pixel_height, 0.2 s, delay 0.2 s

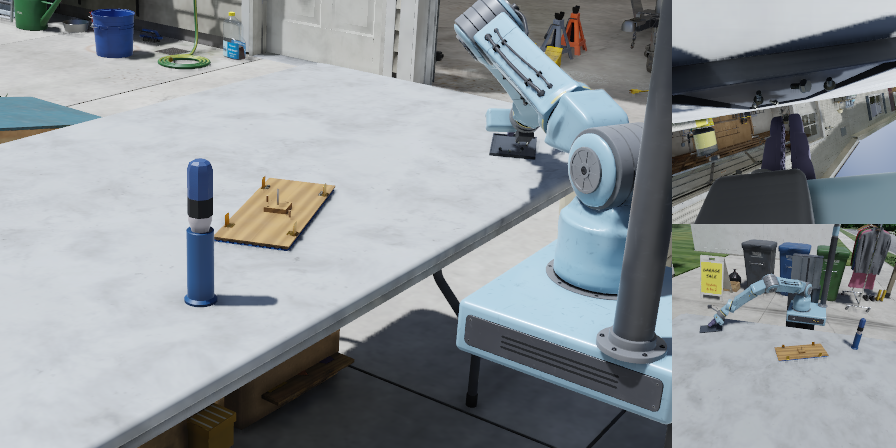R 412 645 2190, -2 58 82, -100 0 -3, 6. Base. Camera 680, 1 37 93, 100 -4 0

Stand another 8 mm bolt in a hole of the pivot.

R500113083488490499495 B500500500
